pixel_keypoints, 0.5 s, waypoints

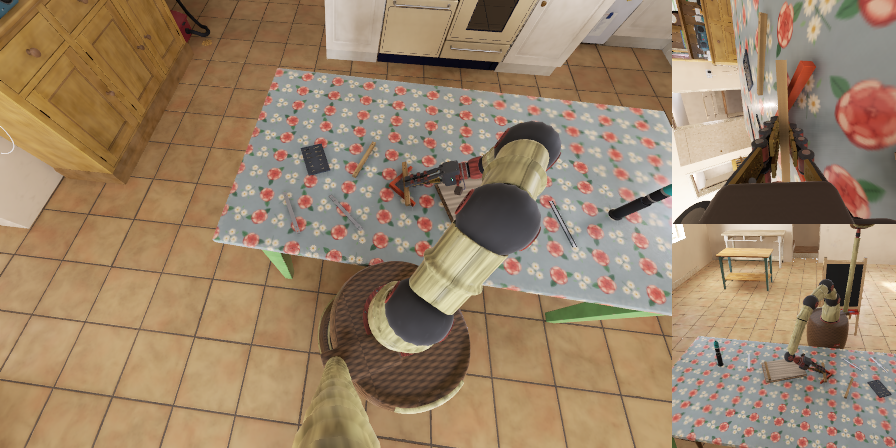R 297 -164 1037, -88 15 45, 47 37 80, 14. Base. Camera 1684, 0 -40 -91

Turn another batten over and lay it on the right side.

R605427501572435506573439496 B500500500
